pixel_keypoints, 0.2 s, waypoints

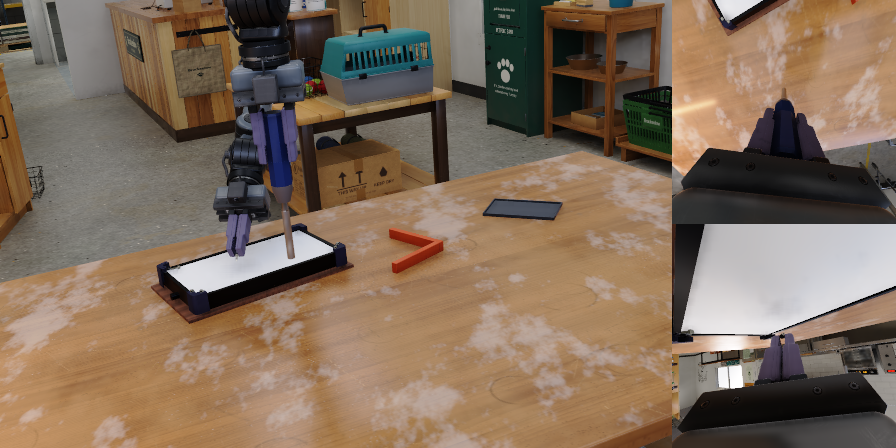R -180 42 1400, -5 83 -56, 99 -4 -15, 6. L -81 -100 1092, 10 94 34, 99 -8 -7, 30. Base. Camera 583, -10 -93 -35

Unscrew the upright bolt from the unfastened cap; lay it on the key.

R410461503396542503407542503 L429263499448390500434393498
